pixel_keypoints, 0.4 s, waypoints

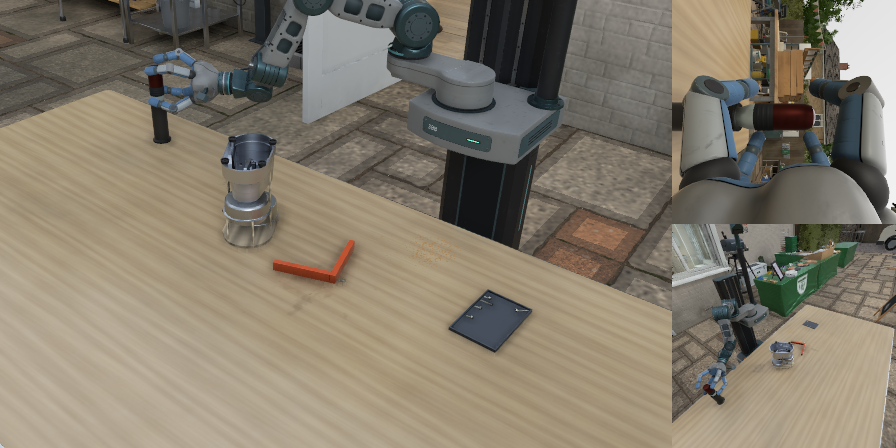R -454 -365 1866, -100 -4 2, 5 -98 21, 93, tips 0 -56 157, 56 0 158, 0 56 157, -56 0 157. Base. Camera 888, 3 -84 -54

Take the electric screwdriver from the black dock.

R368288500320311501324258499t500509500i491500500m500491500r509500500
